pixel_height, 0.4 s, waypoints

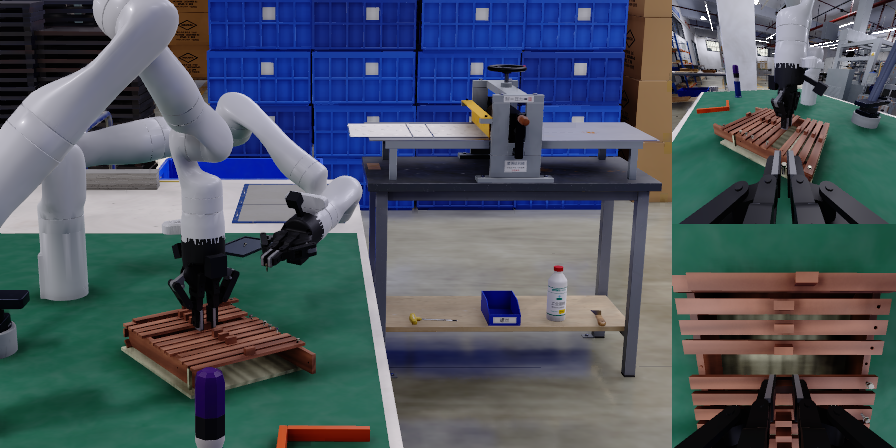R -228 593 1707, -1 100 1, 81 0 59, 17. L -121 543 1901, -44 17 -88, -90 -5 44, 6. Camera 669, 0 24 97, 100 0 0

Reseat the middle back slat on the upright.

R204314076500500500495 L271256126500500500499
